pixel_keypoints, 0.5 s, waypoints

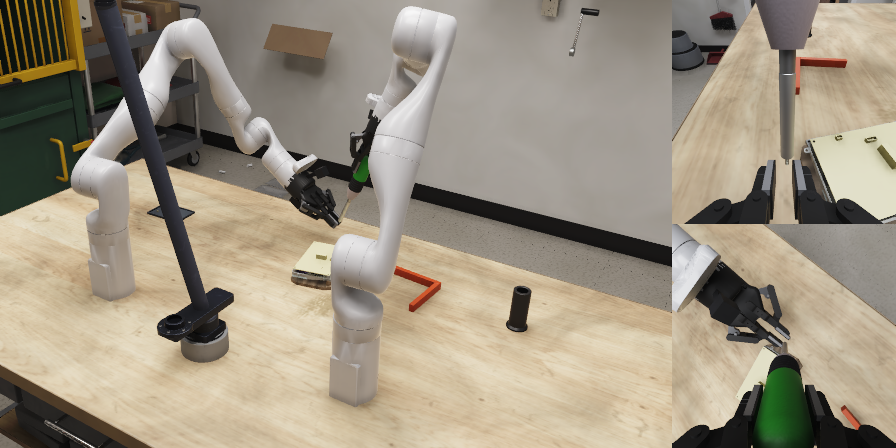R 73 -145 1762, -35 74 57, 93 19 32, 36. L -11 -16 1883, 68 72 -13, -53 36 -77, 14. Camera 917, 2 -89 -45

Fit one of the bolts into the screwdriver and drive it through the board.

R536340495514404494532408490 L458435497486487498492481498
